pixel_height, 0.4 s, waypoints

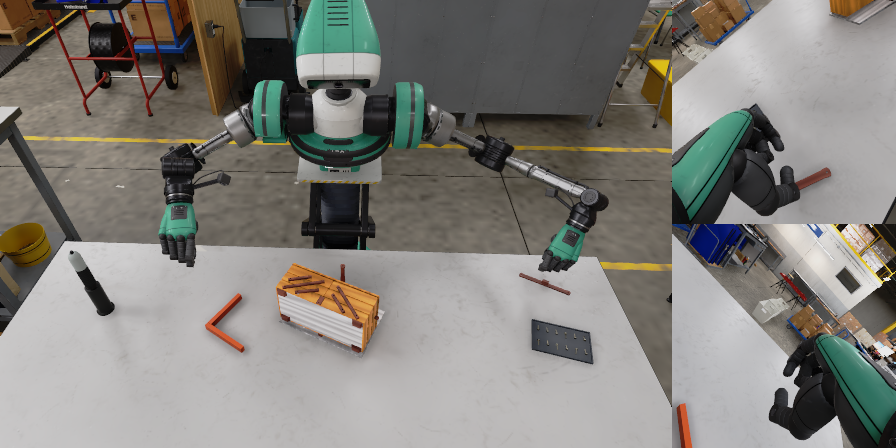R -334 761 676, -1 93 -37, 21 -36 -91, 8, tips 18 31 107, 18 63 108, 7 44 74, -10 40 66, -21 39 60. L 576 968 848, -17 98 12, 51 -1 86, 10, tips 18 -29 106, 18 -65 107, 6 -44 74, -10 -40 66, -22 -39 60. Base. Camera 1053, -1 69 73, 100 1 0

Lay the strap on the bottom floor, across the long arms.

R190263291500500500501t500500500i500500500m500499500r500500500l500500500 L541263086500500500499t500499500i500501500m500500500r500500500l500500500 B501534500
